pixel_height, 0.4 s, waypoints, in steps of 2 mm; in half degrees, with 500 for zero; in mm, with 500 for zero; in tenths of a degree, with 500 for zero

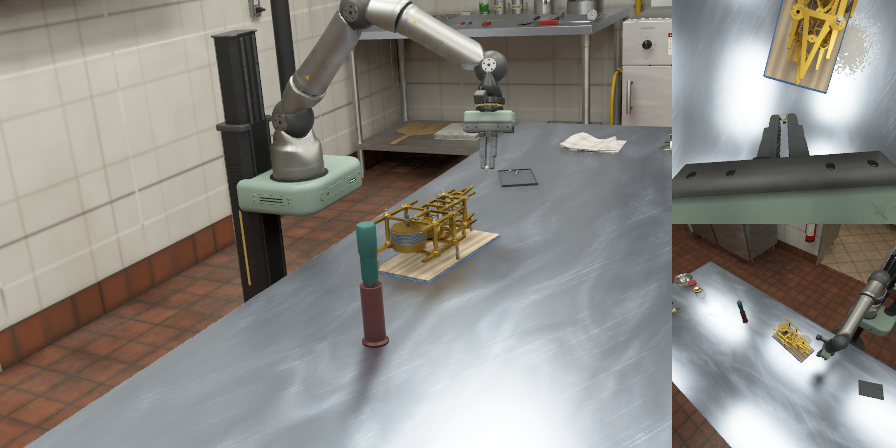R 305 535 1922, -12 94 -31, -95 -1 32, 8. Base. Camera 1443, -3 32 95, 100 9 0

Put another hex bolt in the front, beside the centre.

R467174462465527516498
